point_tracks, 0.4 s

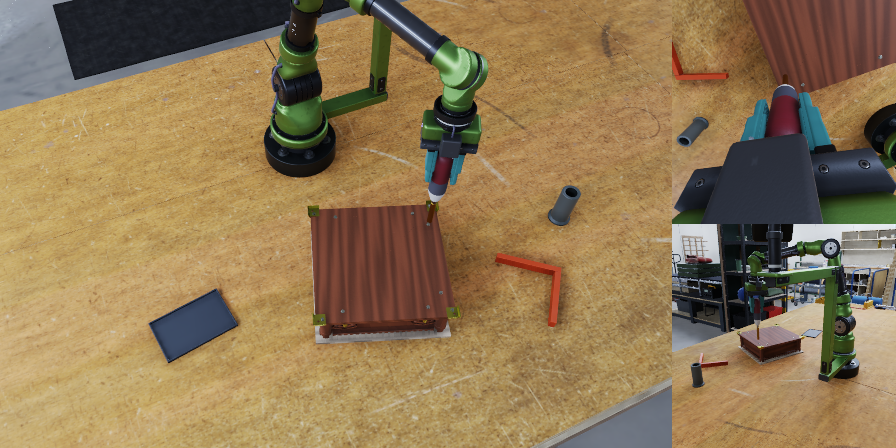R 189 -91 1100, -3 67 74, -99 -11 6, 33. Camera 1097, 1 -58 -81
0: (451.6, 119.8, 1.011)
1: (455.0, 174.2, 1.098)
2: (425.3, 171.2, 1.101)

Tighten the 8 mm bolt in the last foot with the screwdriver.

0: (449.5, 121.6, 1.023)
1: (450.8, 174.9, 1.111)
2: (427.1, 172.6, 1.114)
